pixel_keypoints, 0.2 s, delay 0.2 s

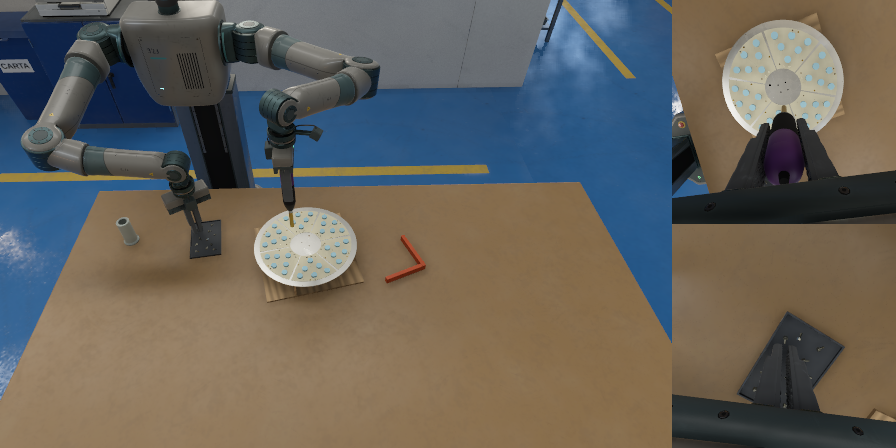R -443 14 1450, 0 67 74, 84 -40 36, 7. L -127 -87 1217, 1 68 74, 4 73 -68, 35. Base. Camera 1109, 0 -67 -74

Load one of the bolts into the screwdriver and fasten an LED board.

R352467503356510501367503504 L448397499452454509452446490 B500500500
